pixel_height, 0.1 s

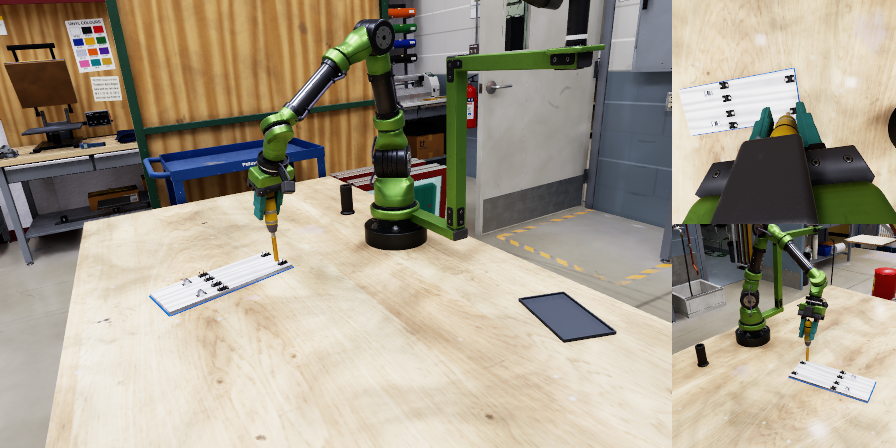R -192 322 1047, -26 90 34, 77 -2 64, 34. Camera 473, -3 33 94, 100 8 0

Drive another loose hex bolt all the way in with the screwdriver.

R267209151500500500466
